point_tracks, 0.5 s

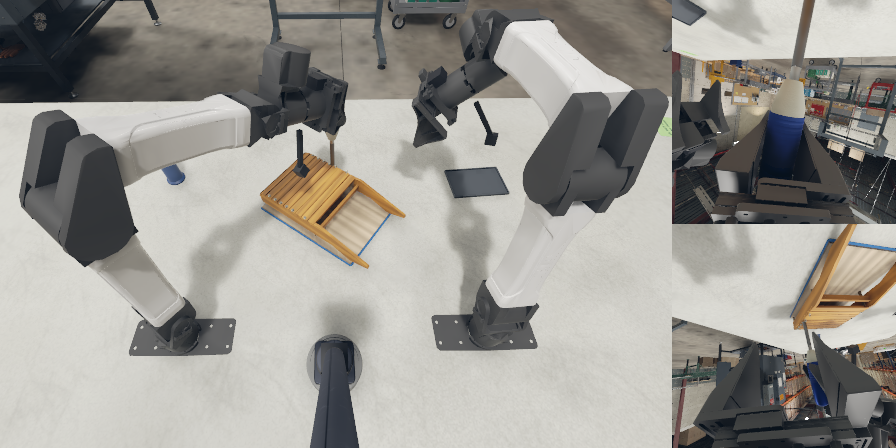R 188 -203 677, -63 26 73, -27 81 -52, 70. L -1 -230 664, 56 -40 72, -79 -51 33, 37. Camera 1392, 0 -55 -84
0: (471.3, 101.8, 0.589)
1: (422.2, 118.7, 0.700)
2: (417.1, 145.3, 0.654)
10: (298.8, 127.2, 0.577)
11: (324.2, 112.3, 0.673)
12: (344.8, 122.8, 0.655)

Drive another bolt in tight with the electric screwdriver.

0: (471.2, 101.7, 0.589)
1: (422.2, 118.8, 0.700)
2: (417.0, 145.3, 0.654)
10: (297.6, 125.0, 0.571)
11: (325.5, 110.5, 0.664)
12: (342.5, 119.1, 0.649)
